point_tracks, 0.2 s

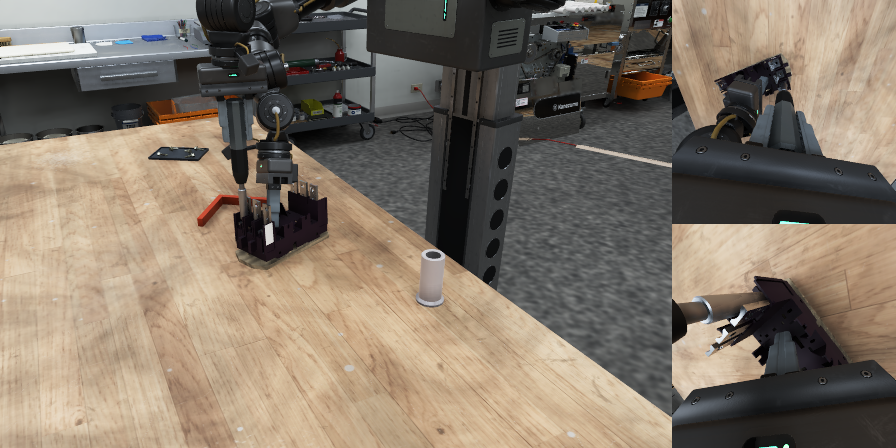R -123 -5 1091, -2 100 8, -34 -8 94, 0. L -175 -160 989, 1 90 44, -96 13 -25, 29. Base. Camera 540, -1 -90 -44
0: (272.9, 158.5, 1.081)
1: (273.1, 220.6, 1.081)
2: (270.7, 219.8, 1.100)
10: (230.2, 63.2, 0.936)
11: (222.3, 133.8, 0.983)
12: (250.0, 131.4, 0.995)
base: (0.000, 0.000, 0.000)

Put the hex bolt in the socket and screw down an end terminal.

0: (273.1, 162.0, 1.086)
1: (273.3, 223.9, 1.085)
2: (270.9, 223.1, 1.104)
10: (230.4, 66.7, 0.939)
11: (230.8, 136.2, 0.989)
12: (242.1, 135.2, 0.994)
